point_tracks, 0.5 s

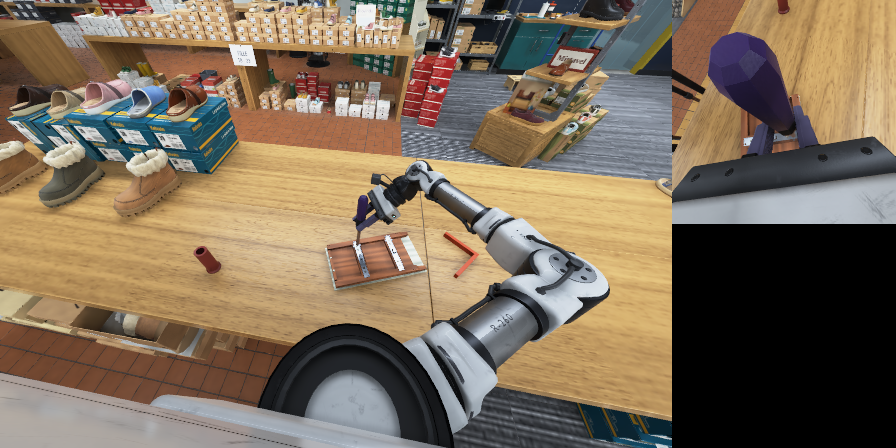R 71 -3 701, -71 57 41, -24 -75 62, 27. Base. Head 9 50. Camera 692, 0 -64 -77
0: (388.9, 198.3, 0.651)
1: (360.2, 227.7, 0.686)
2: (355.6, 216.5, 0.715)
base: (0.000, 0.000, 0.000)
head: (0.156, 0.871)

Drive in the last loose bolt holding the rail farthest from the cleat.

0: (388.5, 199.3, 0.653)
1: (358.5, 225.2, 0.696)
2: (356.6, 220.5, 0.708)
